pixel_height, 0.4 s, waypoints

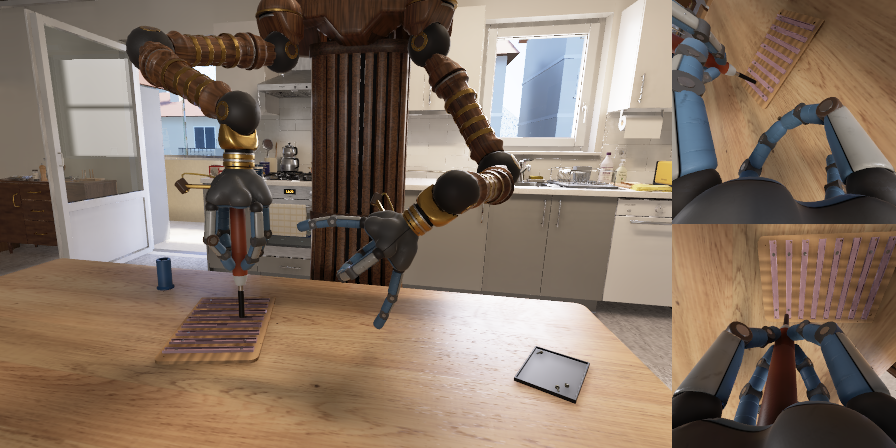R -190 222 723, -2 100 -6, 69 6 72, 22, tips 0 -20 179, 21 -1 178, 1 21 177, -20 2 177. L 10 260 743, -75 64 17, 21 0 98, 0, tips 0 8 162, 126 0 172, 0 -7 162, -127 0 172. Base. Camera 408, 0 20 98, 100 -1 0

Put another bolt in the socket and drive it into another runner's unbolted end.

R238259186501500500485t500530480i459501470m499461472r538499472 L339276147500500500500t500498499i500500500m500503498r500500500
